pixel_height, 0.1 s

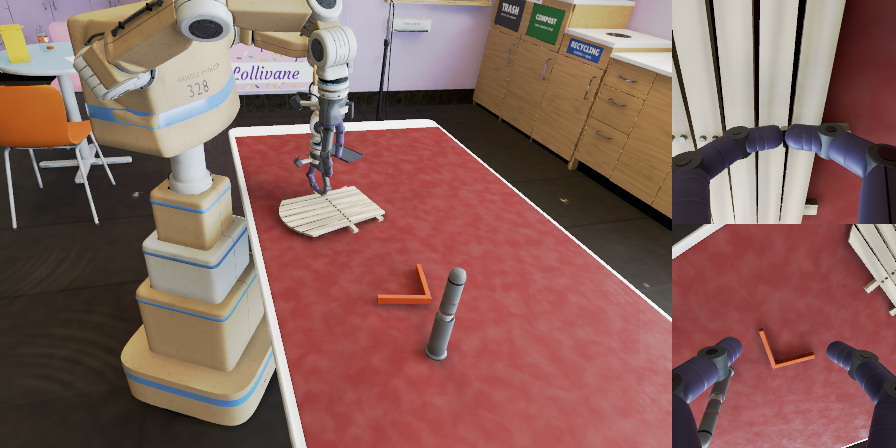R 21 419 867, 6 100 6, 25 -7 97, 64, tips 0 -40 146, 0 41 146. L -13 719 1249, 0 100 0, -57 0 82, 1, tips 0 9 130, 0 -8 131. Base. Camera 758, 3 56 83, 100 -6 0

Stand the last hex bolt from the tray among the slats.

R333160339500500500499t500500500i500500500 L316196035500509500499t500497498i500507496 B500500500
